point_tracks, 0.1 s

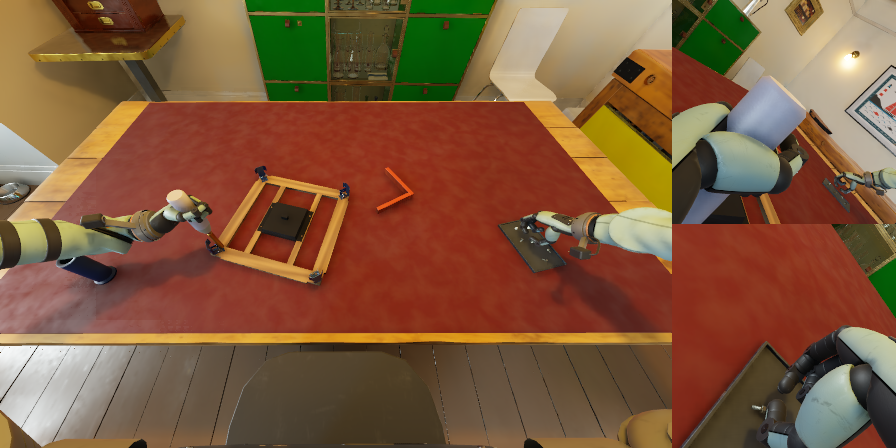R 506 33 592, 0 55 83, -24 -81 53, 2, tips 15 29 90, 15 50 91, 5 37 62. L -252 -11 445, 93 29 -23, -36 79 -49, 0, tips 30 -55 86, 17 -30 59, 5 -29 59. Base. Head 0 46. Camera 541, 0 -55 -84
0: (565.2, 208.1, 0.492)
1: (529.4, 239.1, 0.586)
2: (523.5, 232.1, 0.598)
3: (0.015, 0.029, 0.090)
4: (0.015, 0.050, 0.091)
5: (0.005, 0.037, 0.062)
10: (162.6, 201.3, 0.472)
11: (205.0, 221.2, 0.440)
12: (211.4, 213.4, 0.450)
13: (0.030, -0.055, 0.086)
14: (0.017, -0.030, 0.059)
15: (0.005, -0.029, 0.059)
base: (0.000, 0.000, 0.000)
head: (-0.002, 0.802)

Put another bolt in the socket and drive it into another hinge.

0: (565.0, 207.9, 0.492)
1: (529.2, 239.0, 0.587)
2: (523.4, 232.0, 0.599)
3: (0.015, 0.030, 0.090)
4: (0.015, 0.050, 0.092)
10: (163.3, 202.2, 0.474)
11: (205.5, 222.0, 0.442)
12: (211.9, 214.2, 0.452)
13: (0.029, -0.059, 0.083)
14: (0.019, -0.037, 0.045)
15: (0.005, -0.039, 0.047)
head: (-0.004, 0.802)
